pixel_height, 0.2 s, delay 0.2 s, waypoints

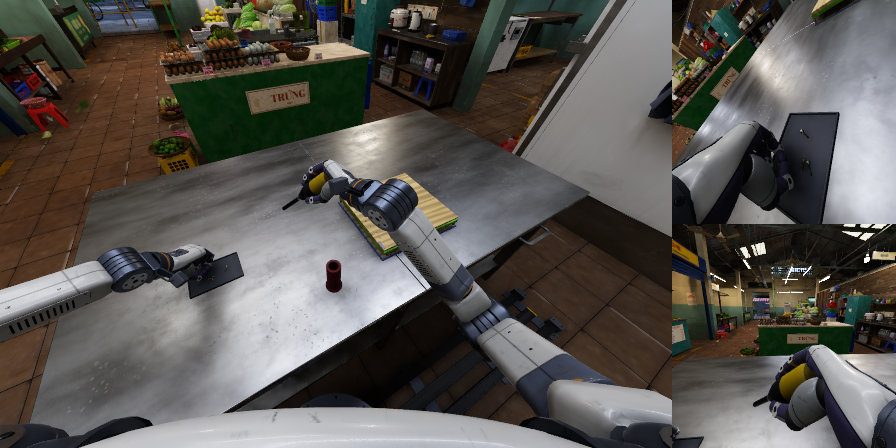R -64 344 419, -71 66 23, -9 -41 91, 27, tips 15 23 124, 23 65 125, 5 66 125, -10 43 56, -22 42 51. L -388 595 342, 0 100 4, -28 4 -96, 0, tips 18 -41 106, 19 -53 108, 7 -45 64, -10 -43 57, -22 -41 52. Base. Head 0 48. Camera 599, 0 74 67, 100 0 0

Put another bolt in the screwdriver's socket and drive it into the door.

R308189256500500499485t503529490i498489496m501488495r500500500l501499501 L205271005499500499501t500497499i500503498m500500500r500500500l500500500 B500500500 E497502
